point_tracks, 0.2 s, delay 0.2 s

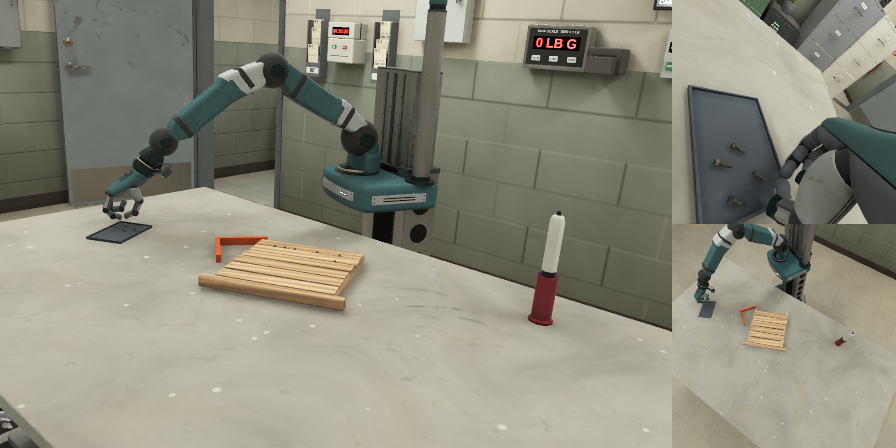R -569 -10 1578, -7 95 31, -90 8 -42, 0, tips 18 38 105, 19 57 107, 6 43 73. Base. Camera 501, 6 -95 -29
0: (120.1, 175.5, 1.541)
1: (126.1, 218.9, 1.582)
2: (118.2, 219.5, 1.573)
3: (0.018, 0.038, 0.105)
4: (0.019, 0.057, 0.107)
5: (0.006, 0.043, 0.073)
base: (0.000, 0.000, 0.000)

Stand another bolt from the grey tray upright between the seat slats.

0: (120.2, 176.7, 1.536)
1: (126.3, 220.3, 1.578)
2: (118.4, 220.8, 1.569)
3: (0.017, 0.036, 0.106)
4: (0.018, 0.058, 0.108)
5: (0.006, 0.043, 0.074)
